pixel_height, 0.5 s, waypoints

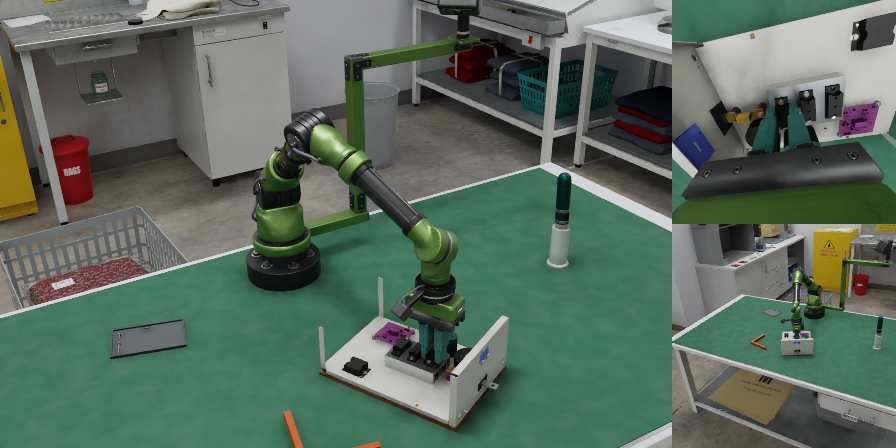R 141 843 1116, 0 100 1, -81 0 58, 17. Camera 905, -2 46 89, 100 4 0

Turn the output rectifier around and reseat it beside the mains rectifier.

R433351062501500499497
